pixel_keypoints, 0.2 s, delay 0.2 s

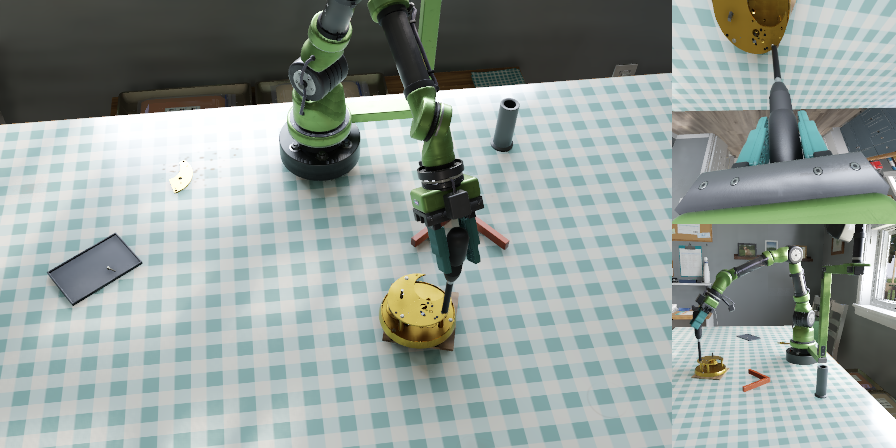R 188 54 1248, 23 93 28, 92 -30 25, 39. Camera 1974, 0 -65 -76

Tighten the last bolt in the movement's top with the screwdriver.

R606443503606560504634545502
